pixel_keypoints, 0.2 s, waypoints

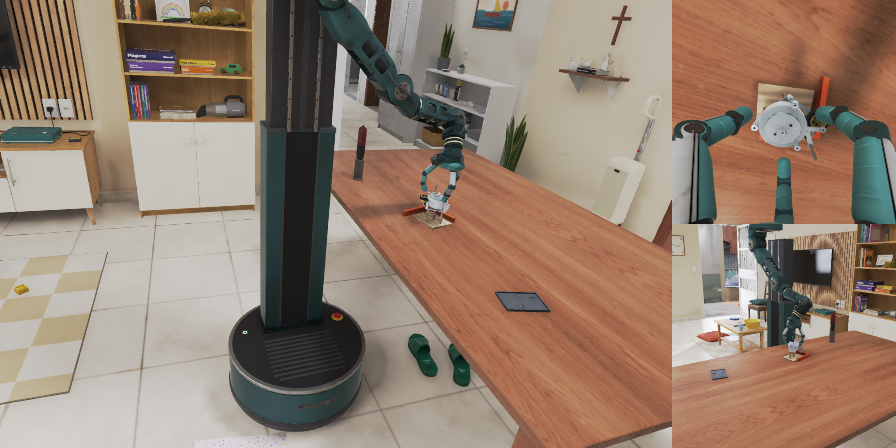R 355 -110 1460, -20 87 45, -15 -48 87, 83, tips 0 -50 153, 43 25 153, -43 25 152. Base. Camera 627, 8 -90 -44

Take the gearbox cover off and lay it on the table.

R613402500608461497597441503t500499500i501500500m500500500 B500500500
